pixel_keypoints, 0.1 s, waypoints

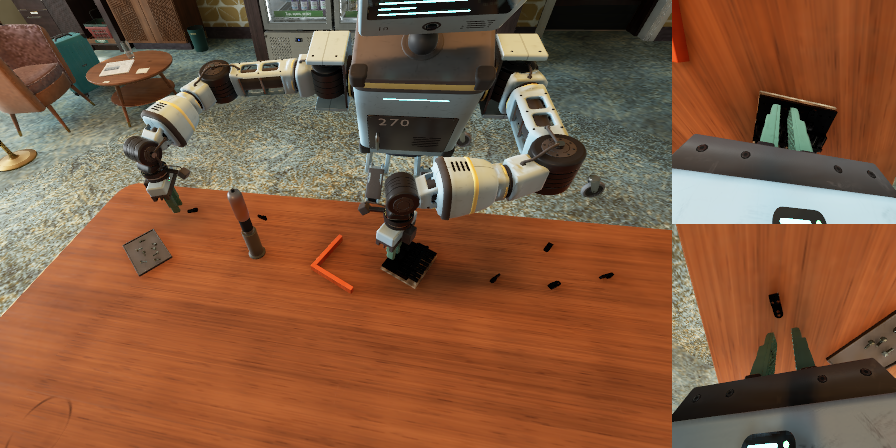R -509 -59 1006, 6 67 74, 15 73 -67, 22. L 151 73 830, 5 67 74, 62 -61 50, 12. Base. Camera 717, -5 -67 -74

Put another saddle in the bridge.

R327429506345465505343479505 L560494502558535500554545504 B500500500
